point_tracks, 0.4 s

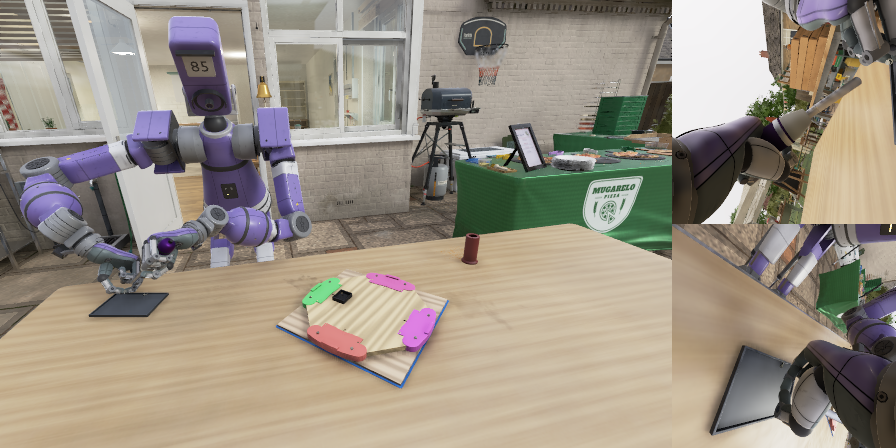R -534 180 779, 39 88 -29, 62 -1 79, 0, tips 18 38 106, 20 51 108, 7 44 66, -10 41 59. L -393 120 663, 15 79 -59, 70 33 63, 0, tips 35 -64 102, 20 -37 68, 5 -36 68, -9 -33 62. Base. Camera 464, -3 -93 -36
0: (116.9, 251.1, 0.813)
1: (120.7, 294.3, 0.771)
2: (129.8, 292.8, 0.786)
3: (0.018, 0.038, 0.106)
4: (0.020, 0.051, 0.108)
5: (0.007, 0.044, 0.066)
6: (-0.010, 0.041, 0.059)
10: (163.8, 233.1, 0.734)
11: (158.8, 279.1, 0.669)
12: (148.9, 277.1, 0.657)
13: (0.035, -0.064, 0.102)
14: (0.020, -0.037, 0.068)
15: (0.005, -0.036, 0.068)
16: (-0.009, -0.033, 0.062)
base: (0.000, 0.000, 0.000)

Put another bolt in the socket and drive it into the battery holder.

0: (112.6, 252.4, 0.812)
1: (119.6, 294.3, 0.769)
2: (128.4, 292.8, 0.786)
3: (0.018, 0.041, 0.105)
4: (0.020, 0.048, 0.106)
6: (-0.010, 0.042, 0.059)
10: (156.2, 239.0, 0.745)
11: (150.5, 285.0, 0.681)
12: (140.6, 283.1, 0.668)
13: (0.034, -0.065, 0.101)
14: (0.021, -0.044, 0.057)
15: (0.006, -0.046, 0.059)
16: (-0.010, -0.044, 0.053)
